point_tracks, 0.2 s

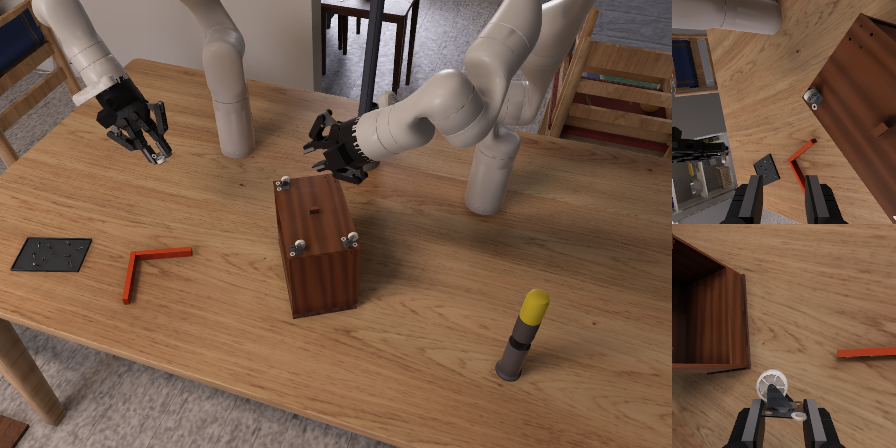R -358 -149 1144, 49 80 35, -87 40 29, 24. L -29 -118 992, -60 10 79, 50 82 27, 26. Camera 967, 1 -70 -71
0: (117.8, 95.1, 1.102)
1: (163.6, 143.3, 1.138)
2: (146.5, 152.9, 1.150)
10: (362.4, 139.4, 0.897)
11: (324.7, 166.0, 0.998)
12: (311.0, 143.1, 0.985)

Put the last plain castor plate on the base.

0: (137.2, 94.6, 1.087)
1: (182.1, 143.7, 1.122)
2: (167.9, 152.5, 1.127)
10: (362.6, 139.4, 0.897)
11: (324.7, 165.9, 0.998)
12: (311.1, 143.0, 0.986)
